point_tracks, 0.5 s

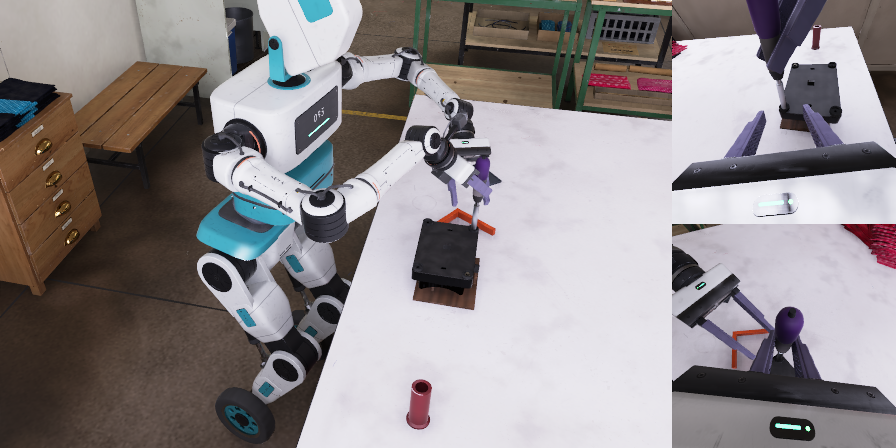R 348 -88 1590, 63 35 69, 48 53 -70, 29. L 342 -61 1681, 5 93 -35, -100 4 -3, 70. Base. Camera 1883, 0 -79 -61
0: (454.6, 165.8, 1.507)
1: (473.5, 181.4, 1.607)
2: (486.3, 191.4, 1.573)
10: (463.9, 156.6, 1.724)
11: (451.9, 199.8, 1.680)
12: (487.0, 198.3, 1.682)
base: (0.000, 0.000, 0.000)

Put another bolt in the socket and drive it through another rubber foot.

0: (455.8, 155.6, 1.491)
1: (478.5, 174.8, 1.581)
2: (483.9, 178.9, 1.567)
10: (476.7, 145.2, 1.775)
11: (459.8, 188.2, 1.771)
12: (484.0, 189.4, 1.745)
